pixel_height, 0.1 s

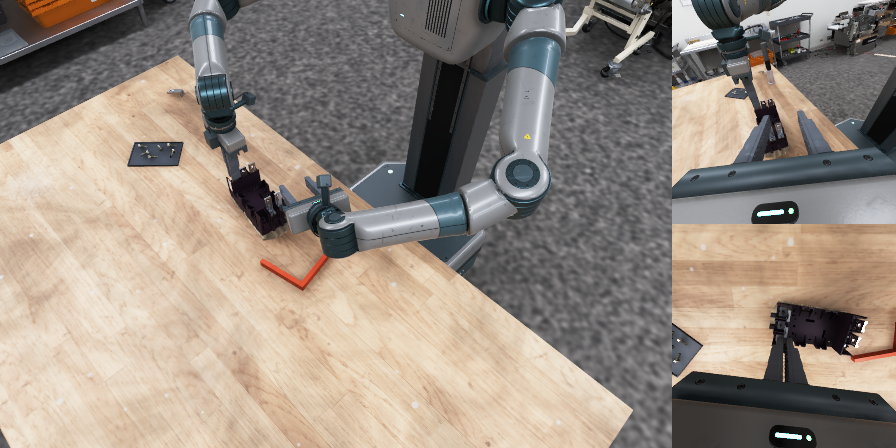R -265 966 867, 0 100 0, 59 0 -81, 4. L -91 866 734, -37 44 82, 91 0 41, 50. Base. Camera 1083, 0 81 59, 100 0 0

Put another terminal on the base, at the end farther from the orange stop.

R233172115500500500496 B500500500
